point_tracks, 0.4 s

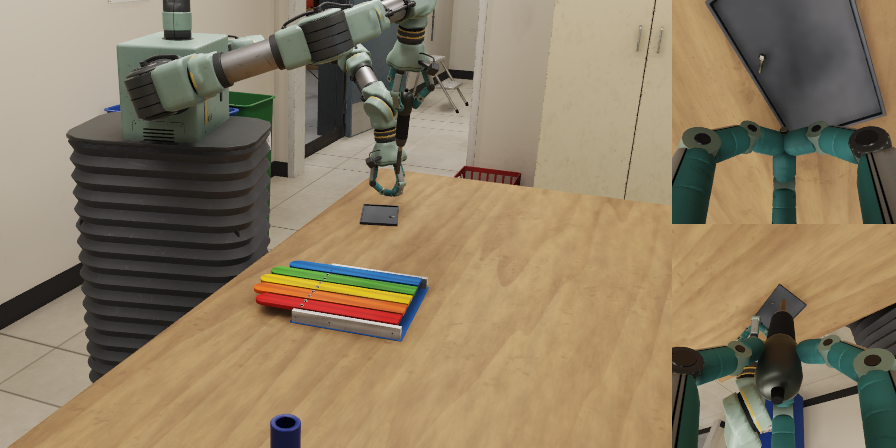R 155 -277 1769, -5 84 54, -100 -3 -5, 28, tips 0 -26 144, 18 9 143, -18 10 143. L 152 -76 2041, 15 94 31, -99 12 11, 0, tips 0 8 133, 6 -4 133, -7 -4 133. Base. Camera 1421, 2 -94 -34
0: (407.9, 51.9, 1.704)
1: (413.1, 102.5, 1.770)
2: (392.1, 101.8, 1.768)
3: (0.000, -0.026, 0.144)
4: (0.018, 0.009, 0.143)
5: (-0.018, 0.010, 0.143)
10: (386.8, 150.1, 2.004)
11: (388.9, 194.6, 2.042)
12: (396.5, 193.6, 2.040)
13: (0.000, 0.008, 0.133)
14: (0.006, -0.004, 0.133)
15: (-0.007, -0.004, 0.133)
base: (0.000, 0.000, 0.000)

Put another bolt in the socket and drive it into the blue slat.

0: (406.1, 51.4, 1.704)
1: (408.2, 101.7, 1.771)
2: (393.8, 101.3, 1.769)
3: (-0.001, -0.009, 0.137)
4: (0.006, 0.001, 0.136)
5: (-0.002, -0.003, 0.133)
10: (384.2, 138.6, 1.991)
11: (388.8, 184.0, 1.970)
12: (395.6, 183.5, 1.978)
13: (0.000, 0.003, 0.130)
14: (0.000, 0.001, 0.128)
15: (-0.001, 0.000, 0.129)
